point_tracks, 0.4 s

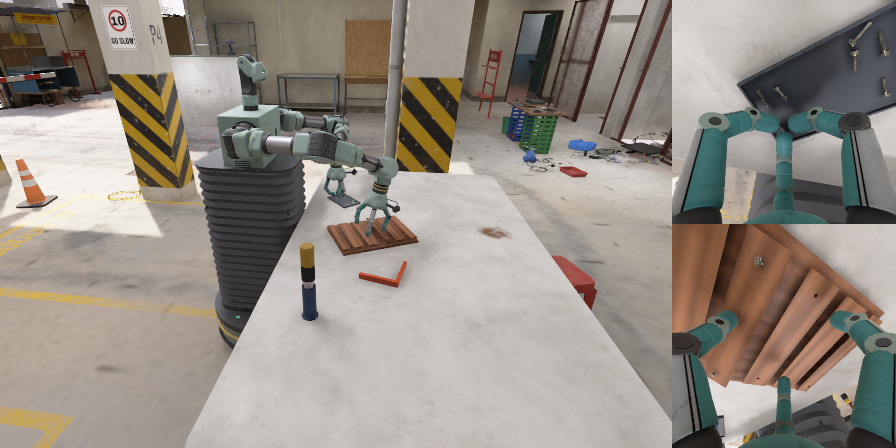R 132 12 1372, -21 89 40, -93 -5 -37, 109, tips 0 -62 147, 54 31 147, -54 31 147. L 2 -145 1743, 0 88 47, 62 37 -69, 12, tips 0 14 133, 12 -7 133, -12 -7 133. Base. Camera 702, 0 -88 -47
0: (376.5, 197.8, 1.325)
1: (383.1, 226.8, 1.396)
2: (353.8, 225.2, 1.349)
3: (0.000, -0.062, 0.147)
4: (0.054, 0.031, 0.147)
5: (-0.054, 0.031, 0.147)
10: (335.3, 171.0, 1.687)
11: (337.4, 195.0, 1.732)
12: (333.4, 193.0, 1.754)
13: (0.000, 0.014, 0.133)
14: (0.012, -0.007, 0.133)
15: (-0.012, -0.007, 0.133)
base: (0.000, 0.000, 0.000)

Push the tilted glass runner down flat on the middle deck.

0: (375.9, 198.6, 1.326)
1: (382.6, 227.5, 1.397)
2: (353.2, 226.0, 1.350)
3: (0.000, -0.063, 0.147)
4: (0.054, 0.031, 0.146)
5: (-0.054, 0.032, 0.147)
14: (0.012, -0.008, 0.132)
